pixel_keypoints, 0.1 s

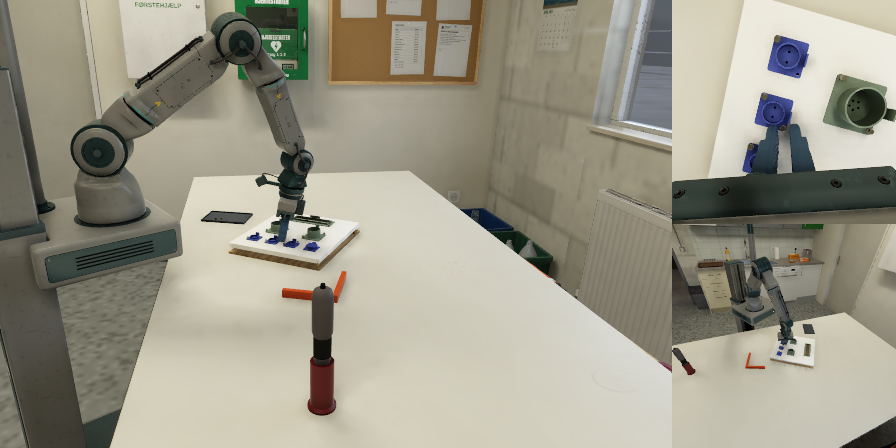R -152 34 1421, -21 92 34, 4 -34 94, 12. Base. Camera 569, 2 -94 -34

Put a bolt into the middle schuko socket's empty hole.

R453454498445517498447510498
